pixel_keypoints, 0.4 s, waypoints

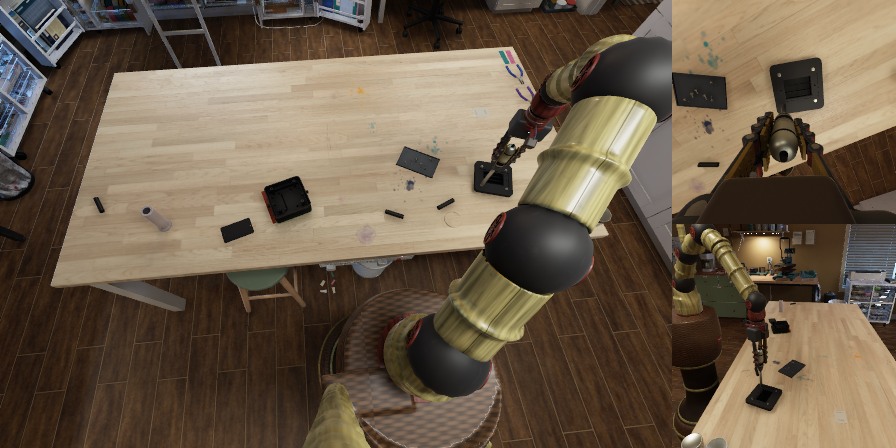R 536 -209 968, 0 42 91, 95 28 -13, 32. Base. Camera 975, 0 -42 -91

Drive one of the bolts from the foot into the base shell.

R685364502661400502667405502 B500500500
